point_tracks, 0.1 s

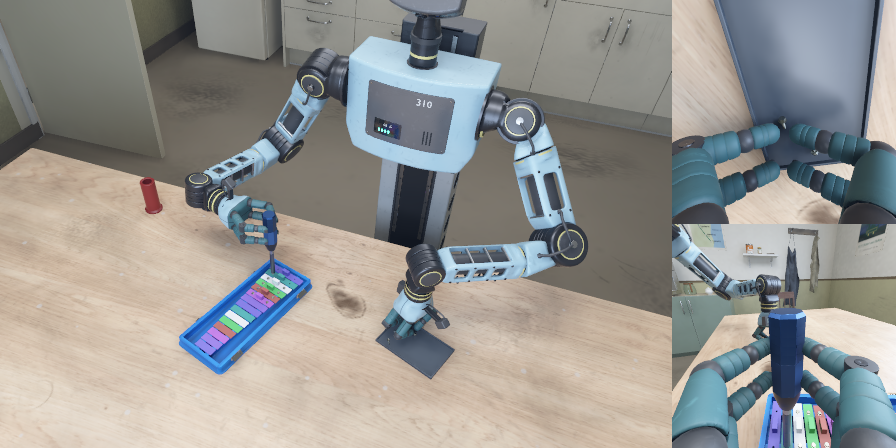R -153 12 1212, 82 43 -38, -57 54 -62, 20, tips 19 -17 128, 19 19 131, -19 20 130, -19 -17 129. L 162 238 1213, -7 70 71, -78 41 -48, 6, tips 19 11 109, 19 -11 109, -19 -11 109, -19 11 109. Base. Camera 987, 3 -74 -67
0: (228.7, 206.5, 1.257)
1: (273.6, 223.6, 1.224)
2: (262.2, 233.3, 1.199)
3: (0.019, -0.017, 0.128)
4: (0.019, 0.019, 0.131)
5: (-0.019, 0.020, 0.130)
6: (-0.019, -0.017, 0.129)
10: (415.3, 295.4, 1.128)
11: (401.7, 330.0, 1.207)
12: (409.9, 324.3, 1.219)
13: (0.019, 0.011, 0.109)
14: (0.019, -0.011, 0.109)
15: (-0.019, -0.011, 0.109)
16: (-0.019, 0.011, 0.109)
base: (0.000, 0.000, 0.000)

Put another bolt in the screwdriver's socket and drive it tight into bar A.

0: (227.9, 200.0, 1.244)
1: (271.1, 218.8, 1.206)
2: (263.8, 224.9, 1.191)
3: (0.019, 0.005, 0.118)
4: (0.019, -0.018, 0.108)
5: (-0.019, -0.017, 0.108)
6: (-0.019, 0.017, 0.109)
10: (415.2, 297.7, 1.134)
11: (401.6, 331.9, 1.213)
12: (410.0, 326.3, 1.226)
